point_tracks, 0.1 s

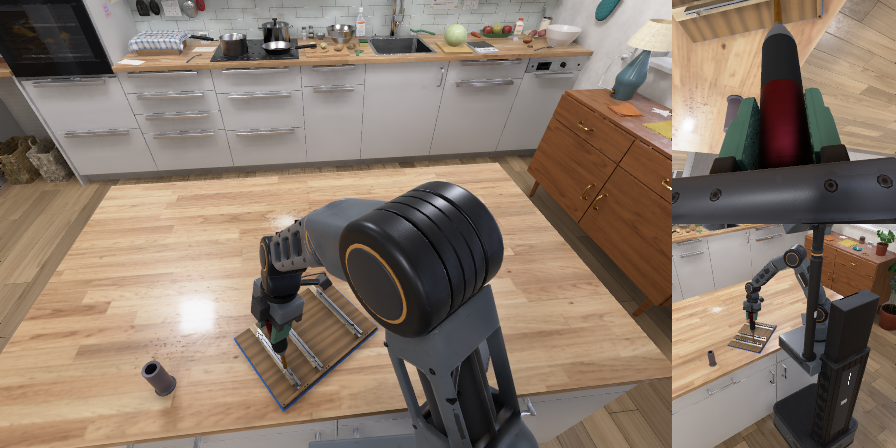R -125 207 661, -19 82 53, 66 51 -55, 35. Base. Camera 829, 0 -73 -68
0: (278.9, 282.6, 0.597)
1: (265.7, 316.7, 0.676)
2: (280.6, 335.2, 0.646)
base: (0.000, 0.000, 0.000)

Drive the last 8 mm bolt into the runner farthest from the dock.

0: (276.6, 285.0, 0.596)
1: (265.0, 320.4, 0.673)
2: (277.1, 335.7, 0.648)
